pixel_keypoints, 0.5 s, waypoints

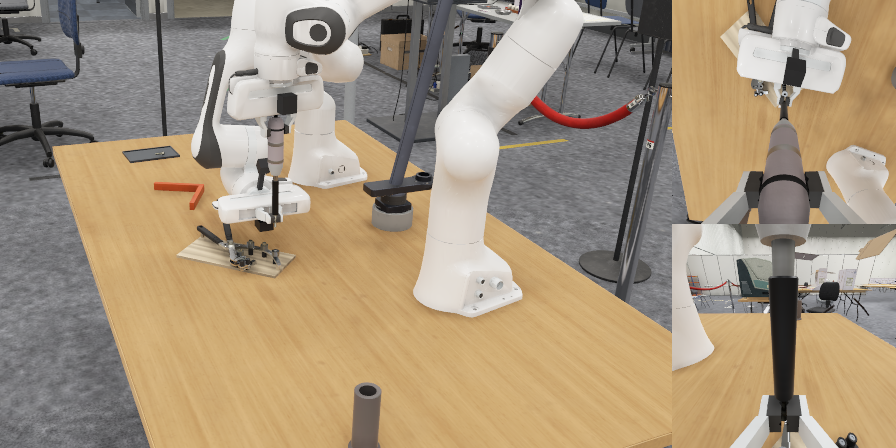R -131 -13 1620, 40 40 -82, -91 14 -38, 4. L -120 -190 1531, -5 90 42, 83 -20 53, 32. Camera 1522, 4 -91 -41

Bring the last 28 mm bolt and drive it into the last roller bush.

R418456504446485506426489502 L440269500443356494435358505
